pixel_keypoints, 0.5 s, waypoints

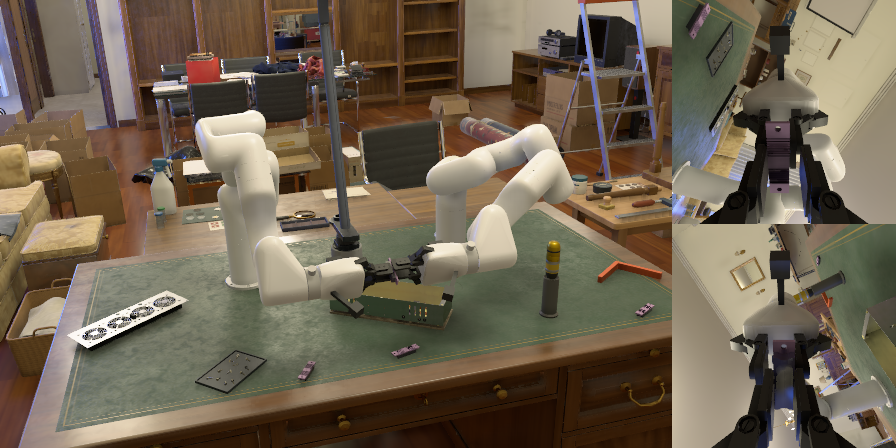R 103 114 1516, 97 -13 20, -5 70 72, 15. L 154 104 1523, -97 13 -20, 5 -70 -71, 26. Camera 856, -5 -93 -36

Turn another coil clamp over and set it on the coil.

R492581500543566503541574496 L614555501568557503565573499
